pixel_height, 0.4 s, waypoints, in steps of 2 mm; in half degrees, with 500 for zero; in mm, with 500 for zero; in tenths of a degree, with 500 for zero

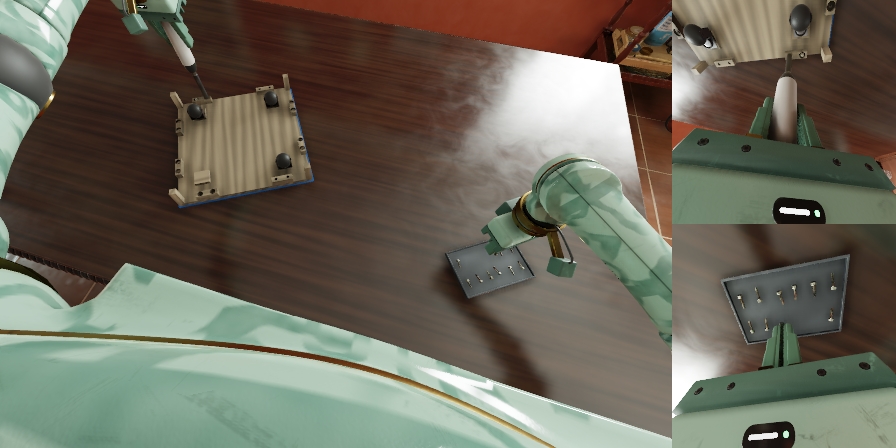R 309 529 207, 0 100 0, -94 0 -34, 3. L -339 389 632, 4 95 32, -99 0 12, 30. Base. Camera 1322, 0 90 44, 100 0 0

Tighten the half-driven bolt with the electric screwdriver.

R493246396500500500503 L179041464499500500470
